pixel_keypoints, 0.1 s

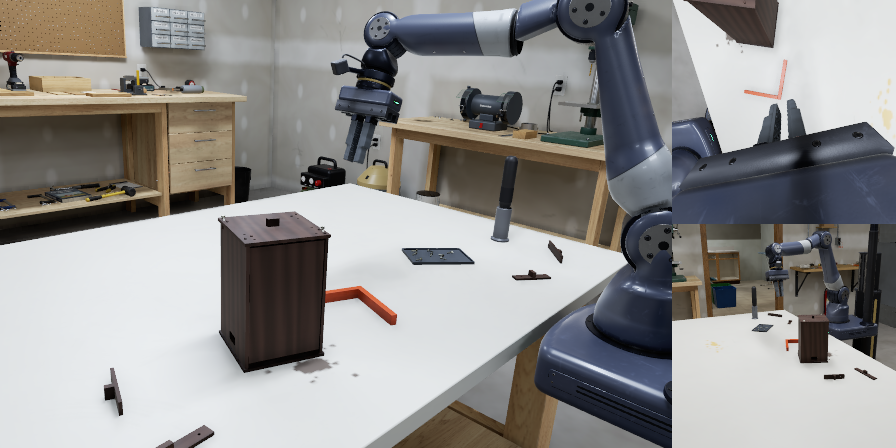R 34 -125 1006, -26 96 4, -79 -24 57, 12. Base. Camera 436, 6 -96 -29

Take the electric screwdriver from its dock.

R542300511541398499509389522 B500500500
